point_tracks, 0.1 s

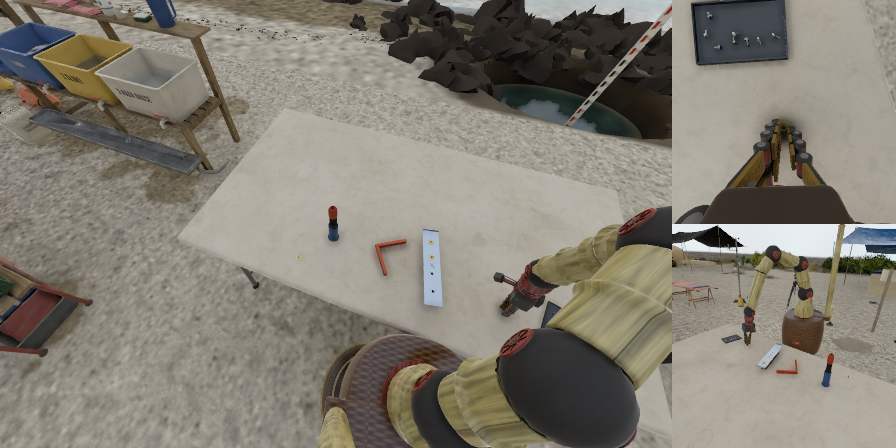R 607 306 899, 16 62 77, -60 68 -42, 10. Base. Camera 948, 0 -53 -85
0: (520.1, 296.1, 0.806)
1: (507.7, 306.0, 0.905)
2: (505.0, 313.0, 0.892)
base: (0.000, 0.000, 0.000)

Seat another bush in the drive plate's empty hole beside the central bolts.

0: (519.6, 296.5, 0.807)
1: (507.3, 306.8, 0.905)
2: (504.8, 313.3, 0.893)
